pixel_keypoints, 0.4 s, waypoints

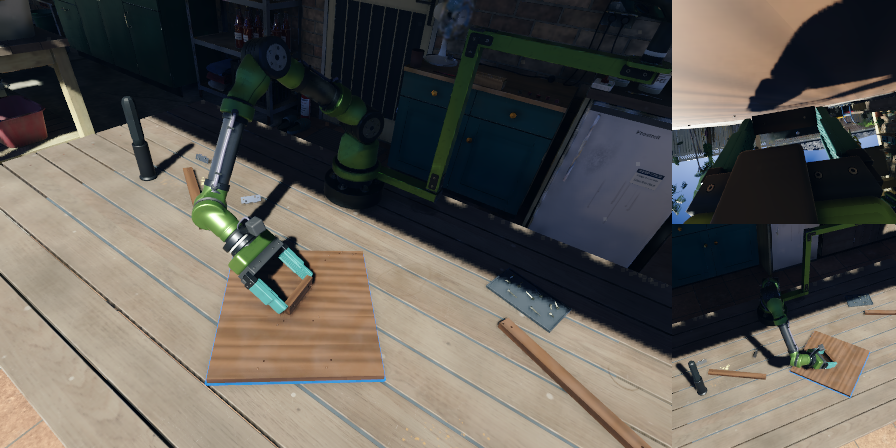R -85 127 721, 71 70 7, 45 -53 72, 84. Camera 593, 8 -78 -62

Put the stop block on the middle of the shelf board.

R419515478441613491471567481
